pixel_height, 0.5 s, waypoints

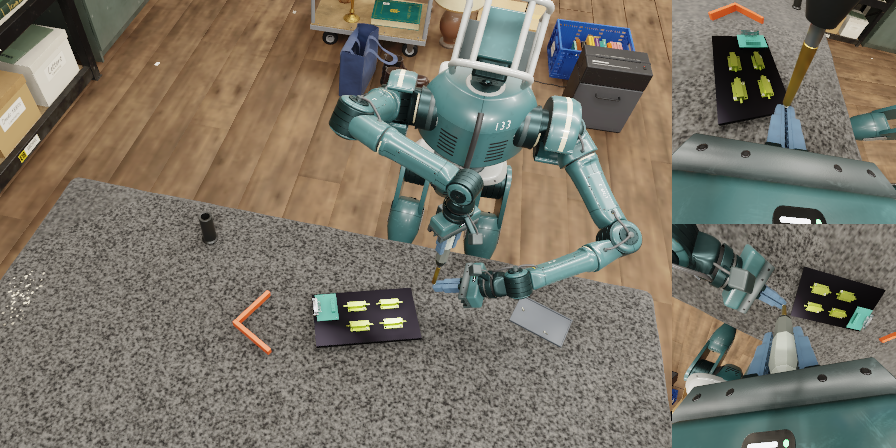R 297 1072 784, 0 100 0, -84 0 -54, 27. L 310 1249 780, -80 53 28, 32 0 95, 2. Base. Camera 1359, 3 79 62, 100 -3 0

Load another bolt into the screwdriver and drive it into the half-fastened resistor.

R445244288500477499473 L438285112500500500501
